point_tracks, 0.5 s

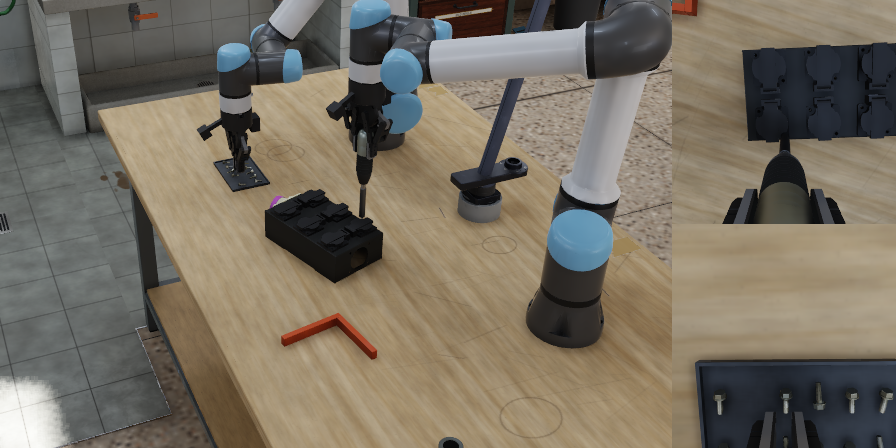R -237 -151 2286, -1 83 55, -41 -51 76, 10. L 59 -165 1921, -2 84 54, -64 -42 64, 34. Camera 1946, 2 -83 -55
0: (235.6, 117.1, 2.220)
1: (239.9, 163.9, 2.274)
2: (235.9, 158.3, 2.297)
10: (366.0, 89.2, 1.857)
11: (355.3, 138.2, 1.938)
12: (372.7, 147.7, 1.904)

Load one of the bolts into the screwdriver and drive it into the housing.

10: (365.8, 93.9, 1.862)
11: (356.6, 143.4, 1.941)
12: (370.8, 151.3, 1.913)
